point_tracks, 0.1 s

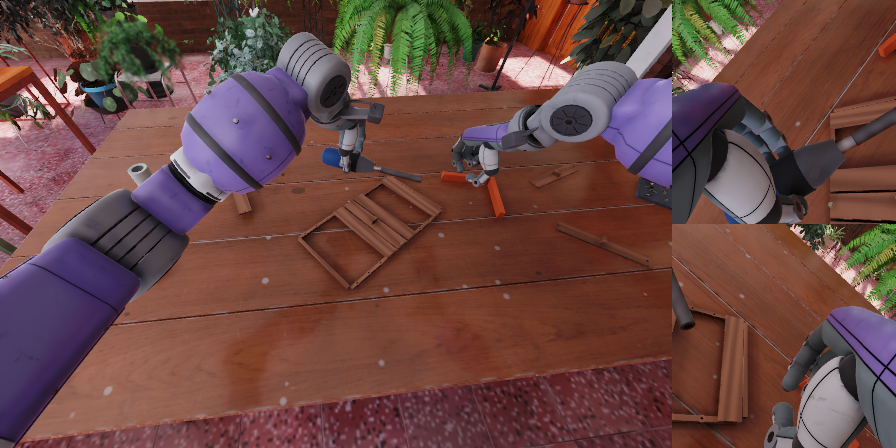R 257 -94 530, 0 64 77, -29 -73 61, 5, tips 17 33 107, 18 61 108, 7 44 74, -10 40 66. L 29 -128 532, 2 64 76, -36 72 -60, 31, tips 15 -26 124, 21 -72 125, 4 -72 125, -13 -72 122. Base. Head -5 50. Camera 479, 0 -64 -77
0: (490.4, 119.8, 0.437)
1: (467.1, 180.1, 0.522)
2: (459.7, 172.3, 0.537)
3: (0.017, 0.033, 0.107)
4: (0.018, 0.061, 0.108)
5: (0.007, 0.044, 0.074)
6: (-0.010, 0.040, 0.066)
10: (350.9, 99.7, 0.440)
11: (345.0, 167.0, 0.517)
12: (353.3, 152.4, 0.547)
13: (0.015, -0.026, 0.124)
14: (0.021, -0.072, 0.125)
15: (0.004, -0.072, 0.125)
16: (-0.013, -0.072, 0.122)
base: (0.000, 0.000, 0.000)
head: (-0.084, 0.873)

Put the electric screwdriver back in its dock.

0: (490.5, 119.8, 0.437)
1: (467.1, 180.1, 0.522)
2: (459.8, 172.4, 0.537)
10: (348.1, 90.9, 0.427)
11: (342.1, 158.3, 0.510)
12: (348.4, 148.0, 0.531)
13: (0.017, -0.052, 0.115)
14: (0.020, -0.055, 0.121)
15: (0.004, -0.065, 0.123)
16: (-0.012, -0.068, 0.121)
head: (-0.086, 0.872)
